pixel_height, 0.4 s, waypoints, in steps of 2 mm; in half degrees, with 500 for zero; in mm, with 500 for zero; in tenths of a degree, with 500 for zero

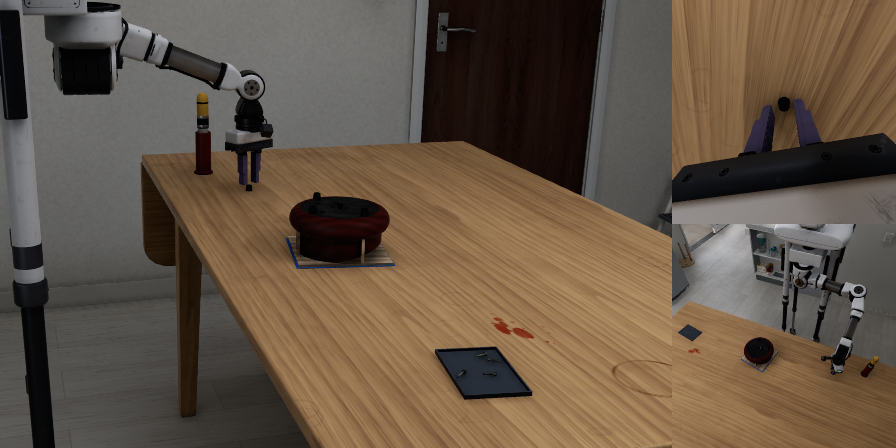R -191 557 2179, 0 100 0, -69 0 -73, 26. Base. Camera 1347, 1 29 96, 100 -3 0

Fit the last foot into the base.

R248184387 B500500500
